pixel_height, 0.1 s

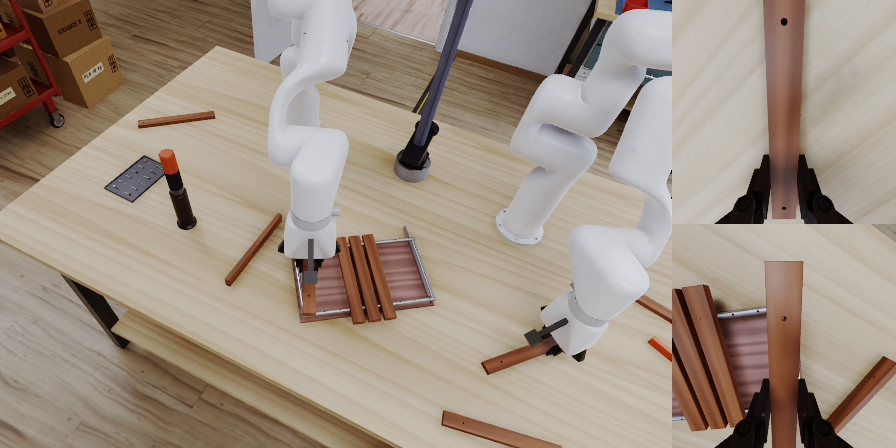R 1 775 517, 0 100 0, -100 0 -5, 26. L 532 858 392, 0 100 0, -34 0 94, 25. Camera 887, 6 78 62, 100 -8 0

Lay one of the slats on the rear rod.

R325262103500488500475 L551340029500500500475
